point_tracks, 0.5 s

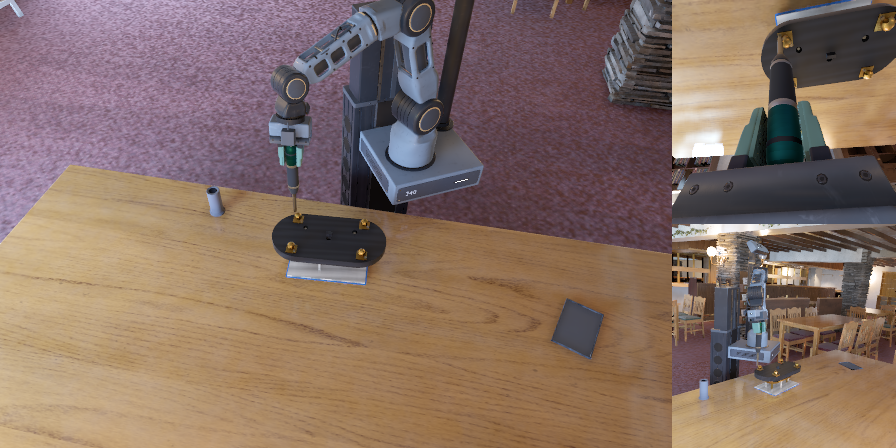R -110 -163 1208, -3 82 58, 100 7 -5, 30. Base. Camera 1088, 1 -68 -73
0: (289.5, 111.5, 1.139)
1: (280.6, 156.6, 1.209)
2: (300.6, 158.0, 1.207)
base: (0.000, 0.000, 0.000)

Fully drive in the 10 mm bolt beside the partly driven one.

0: (289.5, 108.3, 1.138)
1: (286.6, 154.0, 1.208)
2: (294.6, 154.6, 1.207)
